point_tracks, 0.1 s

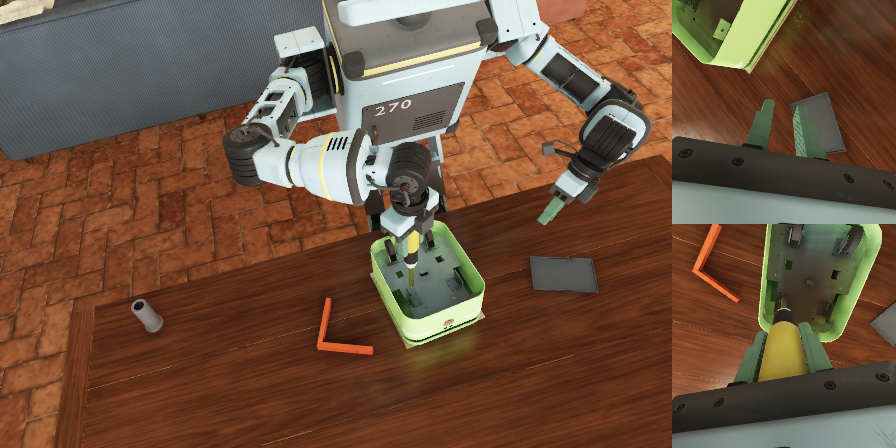R 149 38 1003, 13 62 77, 72 -59 36, 36. L 466 -17 1106, -31 71 63, 67 -30 68, 24. Base. Camera 1862, -13 -63 -77
0: (408.7, 202.9, 0.911)
1: (400.1, 250.7, 0.993)
2: (418.7, 233.9, 1.013)
10: (580.1, 172.9, 1.031)
11: (550.1, 212.3, 1.121)
12: (542.5, 218.1, 1.091)
base: (0.000, 0.000, 0.000)

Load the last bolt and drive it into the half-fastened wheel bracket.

0: (408.6, 205.0, 0.915)
1: (401.8, 250.9, 1.000)
2: (417.1, 237.2, 1.016)
10: (580.2, 161.0, 1.032)
11: (558.2, 204.0, 1.120)
12: (545.1, 207.9, 1.094)
